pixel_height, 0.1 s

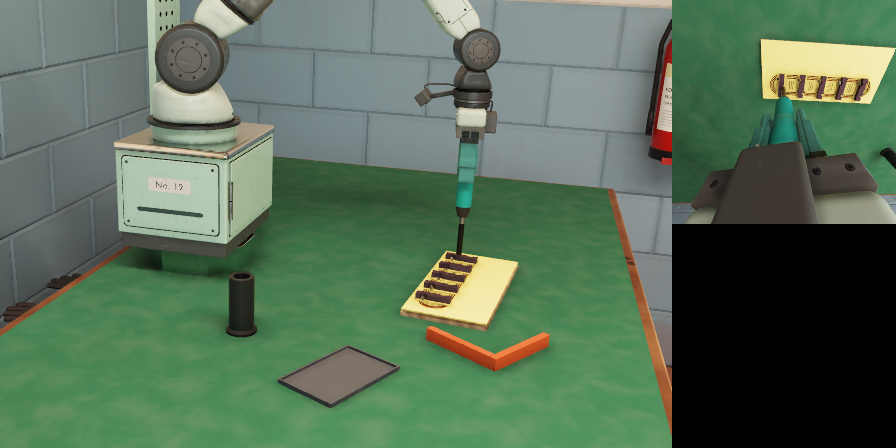R 251 365 1470, 1 100 0, -12 0 -99, 34. Camera 552, 1 31 95, 100 -4 0

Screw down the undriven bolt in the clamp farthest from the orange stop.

R463171188500500500466
